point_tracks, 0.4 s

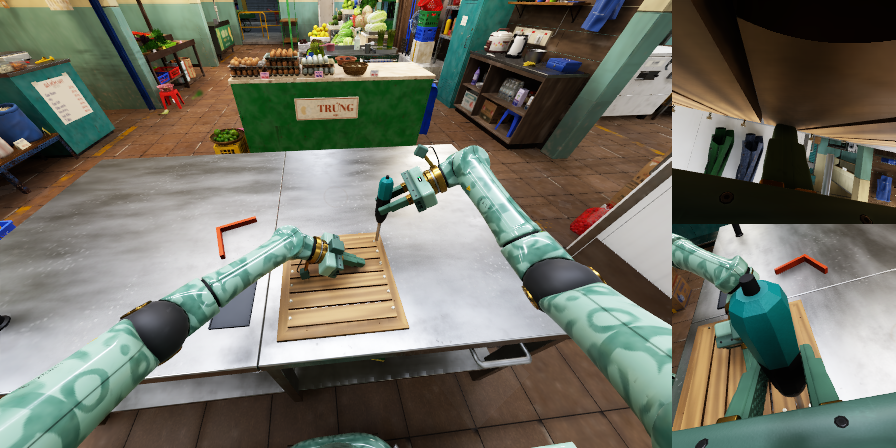R 120 -50 582, -86 40 33, -6 -71 71, 32. L 67 108 631, 87 29 40, -9 -70 70, 0. Base. Head -6 45. Camera 562, 0 -71 -71
0: (427.0, 182.7, 0.543)
1: (383.3, 210.5, 0.564)
2: (379.2, 197.6, 0.600)
10: (320.7, 251.0, 0.583)
11: (358.2, 258.5, 0.638)
12: (359.3, 264.4, 0.624)
base: (0.000, 0.000, 0.000)
head: (-0.099, 0.786)

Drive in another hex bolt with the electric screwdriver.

0: (431.2, 188.8, 0.525)
1: (385.5, 215.8, 0.548)
2: (381.8, 204.7, 0.578)
10: (320.7, 251.4, 0.584)
11: (357.8, 258.9, 0.640)
12: (359.0, 264.8, 0.626)
